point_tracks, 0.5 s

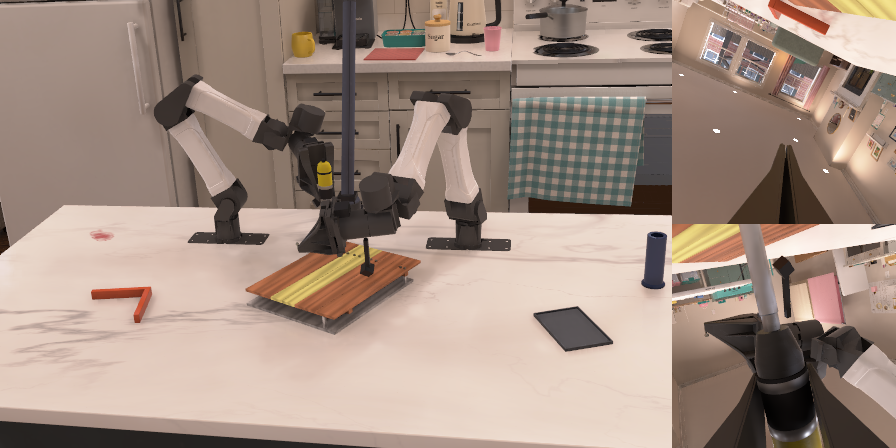R -23 -63 2018, 33 51 -79, 94 -19 27, 32. L -65 50 1812, -97 12 20, -9 59 -80, 1. Camera 1634, -6 -92 -38
0: (308.3, 170.3, 2.113)
1: (313.8, 197.0, 2.010)
2: (335.5, 192.8, 2.025)
10: (360.7, 240.7, 1.788)
11: (302.1, 250.9, 1.803)
12: (303.3, 244.4, 1.820)

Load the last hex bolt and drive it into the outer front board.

0: (308.3, 170.6, 2.113)
1: (314.7, 197.1, 2.011)
2: (334.6, 193.3, 2.024)
10: (353.9, 234.8, 1.803)
11: (295.7, 240.6, 1.822)
12: (297.5, 234.9, 1.838)
